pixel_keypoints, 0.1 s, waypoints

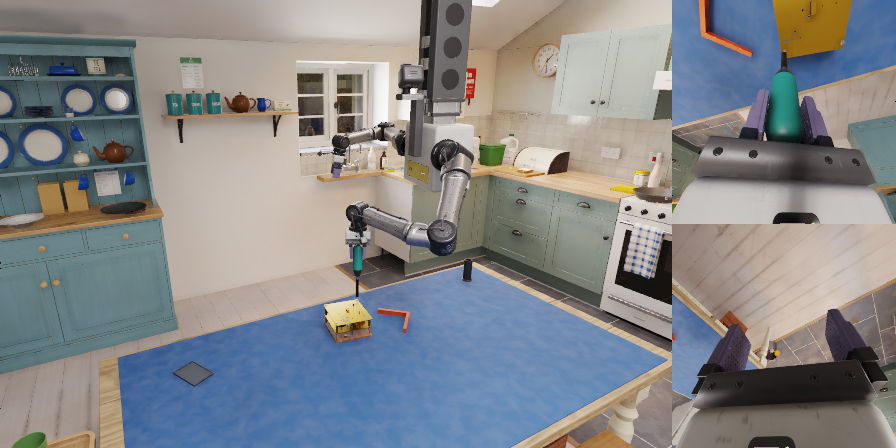R -4 -275 2324, -17 94 29, -10 -31 95, 94. L 84 119 1663, 1 95 31, -100 0 3, 36. Base. Camera 912, -1 -95 -31

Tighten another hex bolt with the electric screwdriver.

R502391500 L520503501517547501523547502 B500500500
